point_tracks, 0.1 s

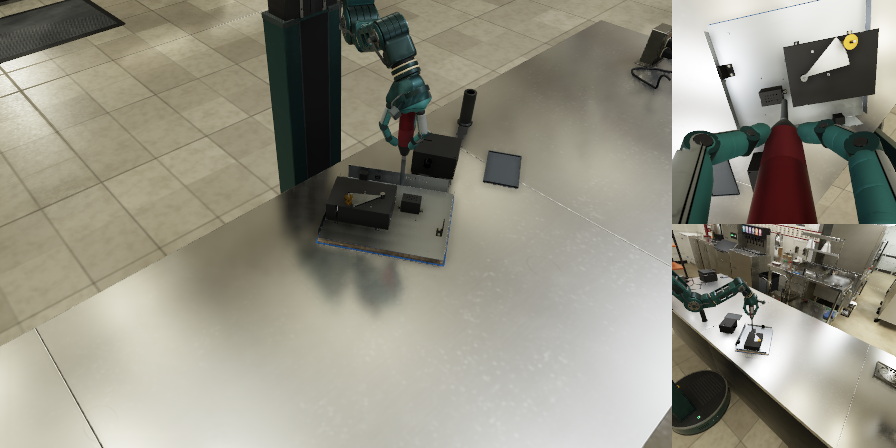R 161 -196 1217, 2 73 68, -58 -55 61, 28, tips 0 -22 151, 20 11 152, -19 11 151. Base. Camera 932, 0 -72 -69
0: (408.1, 91.8, 1.135)
1: (411.4, 143.2, 1.202)
2: (397.7, 133.8, 1.232)
3: (0.000, -0.022, 0.151)
4: (0.020, 0.011, 0.152)
5: (-0.019, 0.011, 0.151)
base: (0.000, 0.000, 0.000)

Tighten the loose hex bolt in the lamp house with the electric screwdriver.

0: (428.6, 89.8, 1.120)
1: (427.5, 140.2, 1.193)
2: (416.9, 133.7, 1.212)
3: (-0.001, 0.004, 0.136)
4: (0.001, -0.011, 0.137)
5: (0.007, -0.015, 0.129)
